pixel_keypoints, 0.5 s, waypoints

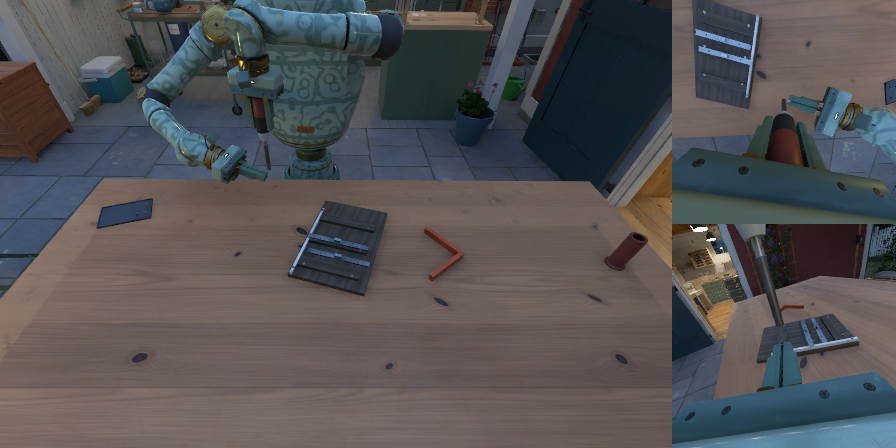R -203 -134 906, 94 35 -4, -27 66 -70, 2. L -177 -242 789, -2 73 69, -96 -20 19, 32. Base. Camera 690, 1 -72 -69

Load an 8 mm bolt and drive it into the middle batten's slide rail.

R386405500427424497425429503 L414274509414348507430352509 B500500500
